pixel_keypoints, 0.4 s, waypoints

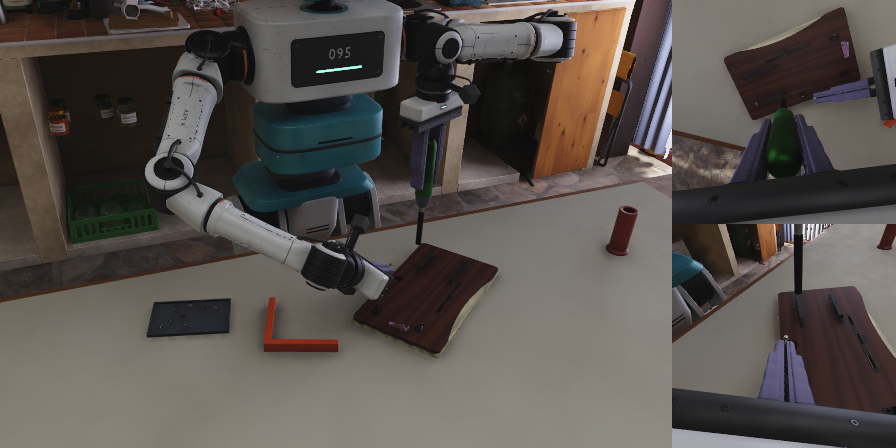R 98 95 1243, 45 10 89, 75 50 -44, 2. L 169 -86 1200, -2 86 52, -71 35 -61, 32. Base. Camera 774, 2 -85 -52

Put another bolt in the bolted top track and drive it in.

R549565524572555519579558520 L593343499583433508590428491 B500500500
